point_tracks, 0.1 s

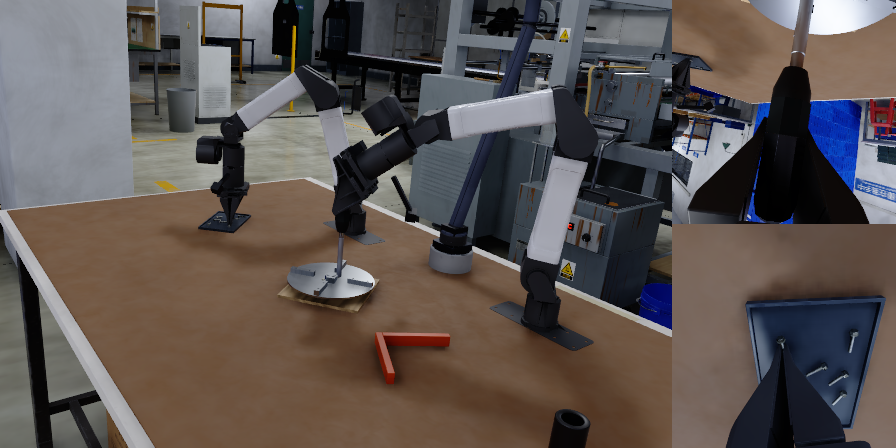R -279 -5 1613, -7 95 32, -100 -7 -1, 1. L 8 -31 1240, -80 46 38, -27 29 -92, 29. Camera 531, 6 -95 -31
0: (229.4, 176.8, 1.575)
1: (233.0, 221.4, 1.613)
2: (224.8, 220.8, 1.613)
10: (388.4, 178.2, 1.194)
11: (335.6, 210.7, 1.217)
12: (342.0, 204.3, 1.262)

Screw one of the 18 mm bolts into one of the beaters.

0: (229.5, 176.7, 1.575)
1: (232.8, 221.3, 1.613)
2: (225.2, 220.8, 1.613)
10: (388.4, 178.2, 1.194)
11: (336.3, 210.0, 1.222)
12: (341.3, 205.0, 1.258)
